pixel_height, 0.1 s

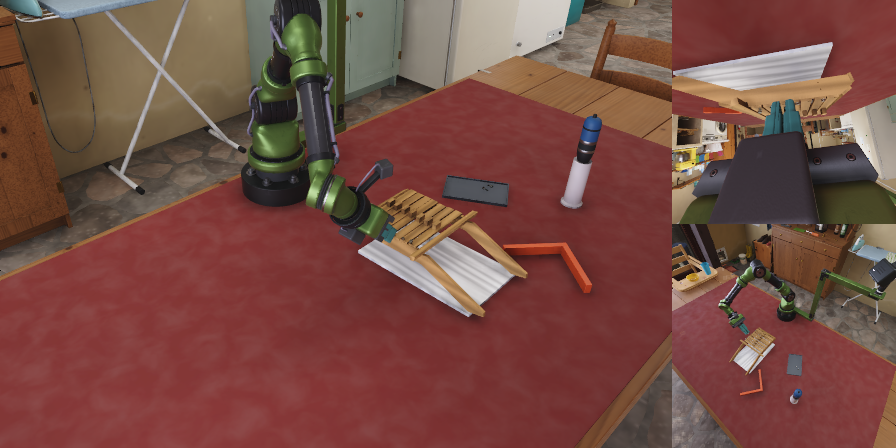R 97 667 914, 50 71 49, -72 3 69, 6. Camera 771, 0 58 82, 100 -1 0

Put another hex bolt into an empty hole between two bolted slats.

R386231103500500500494
